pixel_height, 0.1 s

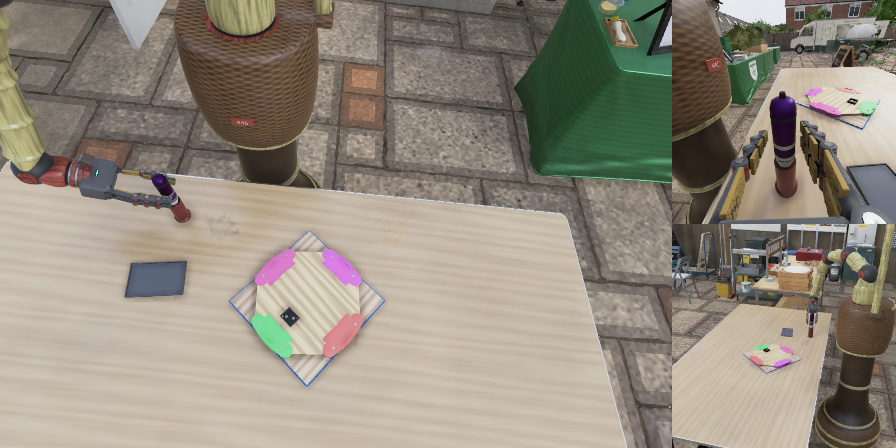R -388 818 489, 93 36 3, 3 0 -100, 52. Base. Camera 959, 7 89 45, 100 -8 0

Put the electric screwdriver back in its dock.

R164190140500500500509
